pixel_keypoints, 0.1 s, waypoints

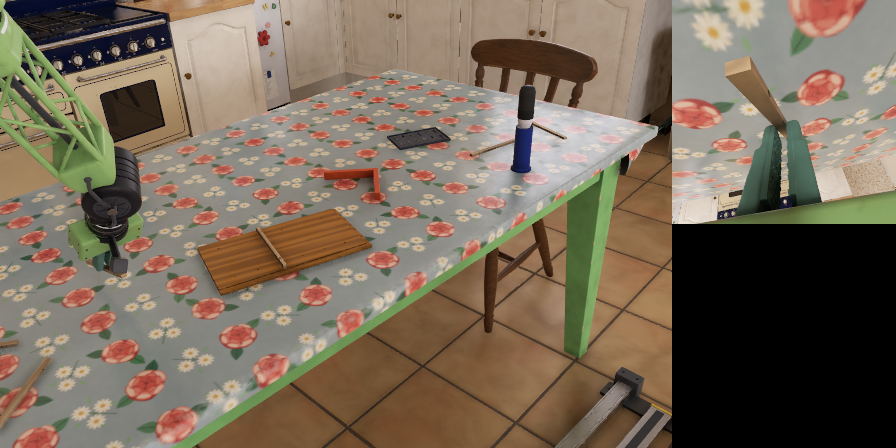R -429 77 1095, -34 58 74, -71 36 -61, 9. Base. Camera 633, -7 -86 -50

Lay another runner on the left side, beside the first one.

R277493501278555492268563495 B500500500
